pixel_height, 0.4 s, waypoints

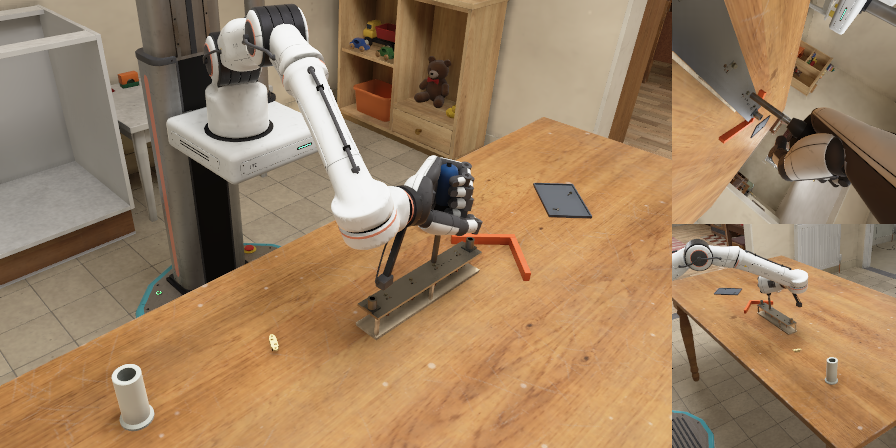R 279 550 885, 98 18 11, -14 18 97, 0, tips 49 92 145, 29 59 90, 8 56 91, -14 51 84, -32 49 80. Base. Camera 717, 1 55 84, 100 -1 0

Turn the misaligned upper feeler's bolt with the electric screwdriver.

R491212167500504501500t499501500i500501496m499511496r498511497l501507491 B500500500
